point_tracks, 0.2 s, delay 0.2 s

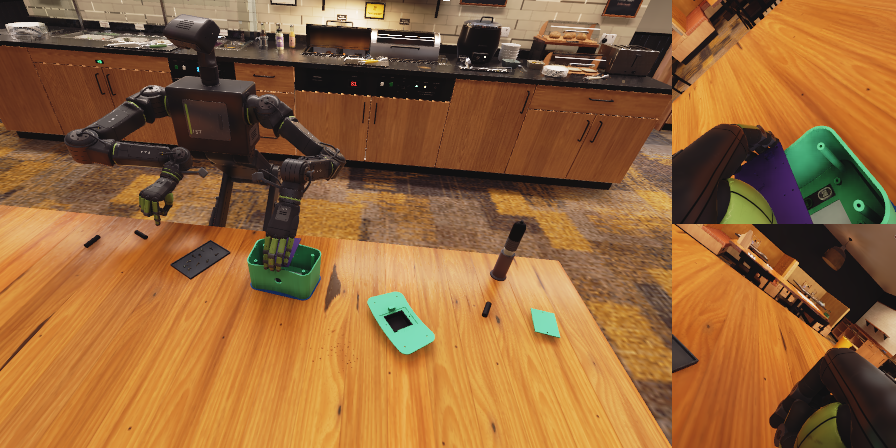R -561 -7 1104, -17 96 21, -26 16 -95, 0, tips 21 44 80, 17 48 124, 6 44 75, -10 40 67, -22 39 60. L -162 74 968, -8 80 60, 22 -57 79, 96, tips 16 16 121, 21 -113 120, 4 -112 121, -13 -113 118, -27 -102 103. Base. Camera 748, 5 -80 -59
0: (159.2, 183.2, 1.079)
1: (159.1, 220.3, 1.114)
2: (154.4, 221.3, 1.095)
3: (0.021, 0.044, 0.080)
4: (0.017, 0.048, 0.124)
5: (0.006, 0.044, 0.075)
6: (-0.010, 0.040, 0.067)
7: (-0.022, 0.039, 0.060)
10: (275.6, 214.5, 0.896)
11: (283.6, 237.1, 1.014)
12: (268.6, 263.7, 0.922)
13: (0.016, 0.016, 0.121)
14: (0.021, -0.113, 0.120)
15: (0.004, -0.112, 0.121)
16: (-0.013, -0.113, 0.118)
17: (-0.027, -0.102, 0.103)
base: (0.000, 0.000, 0.000)

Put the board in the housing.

0: (159.2, 183.1, 1.079)
1: (159.1, 220.2, 1.114)
2: (154.4, 221.2, 1.095)
4: (0.017, 0.047, 0.125)
6: (-0.010, 0.040, 0.066)
10: (276.1, 212.5, 0.890)
11: (278.7, 235.3, 1.007)
12: (275.4, 263.0, 0.914)
13: (0.013, 0.009, 0.122)
14: (0.020, -0.103, 0.124)
15: (0.005, -0.109, 0.122)
16: (-0.013, -0.109, 0.120)
17: (-0.028, -0.106, 0.101)
